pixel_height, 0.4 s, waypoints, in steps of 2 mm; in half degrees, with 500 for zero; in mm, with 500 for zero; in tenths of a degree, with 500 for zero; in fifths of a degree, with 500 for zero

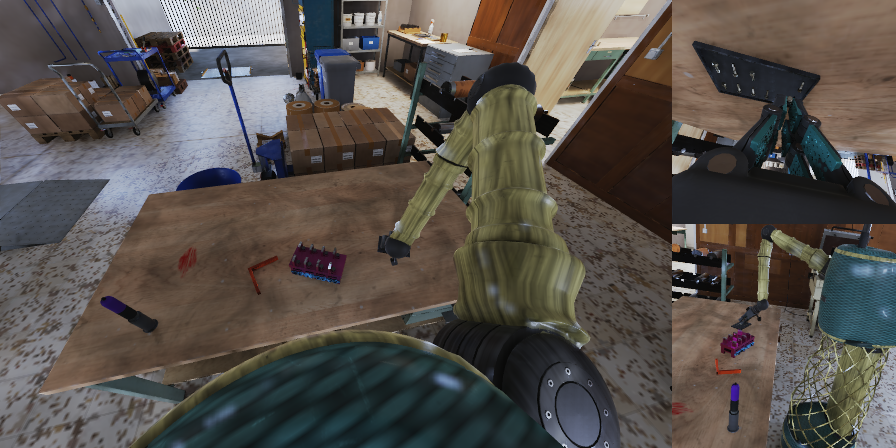R 232 793 631, 8 74 67, -98 -7 20, 6. Base. Head -27 47. Camera 1617, 0 73 68, 100 0 0

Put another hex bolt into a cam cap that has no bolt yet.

R370238427460522533501 B500500500
